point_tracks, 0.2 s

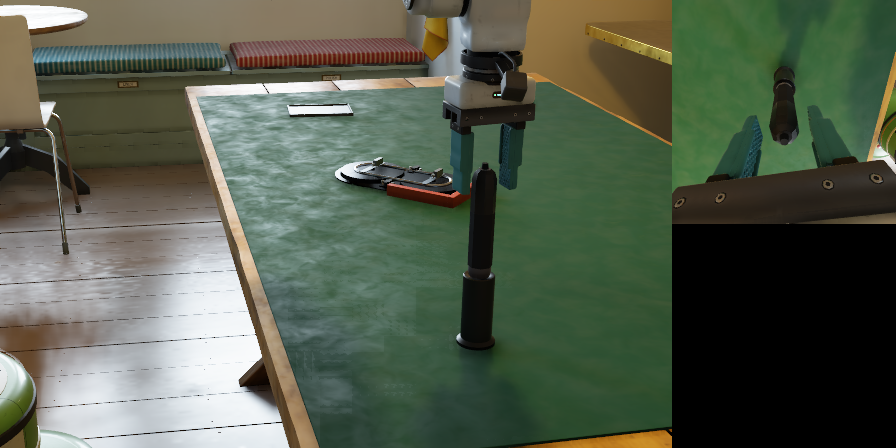R 176 -53 1220, 0 94 34, -95 11 -31, 50. Base. Camera 578, 0 -94 -34
0: (489.3, 78.2, 1.178)
1: (510.4, 175.5, 1.230)
2: (457.0, 181.3, 1.209)
base: (0.000, 0.000, 0.000)

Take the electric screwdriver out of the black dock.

0: (488.2, 106.3, 1.189)
1: (509.4, 201.6, 1.241)
2: (456.4, 207.9, 1.220)
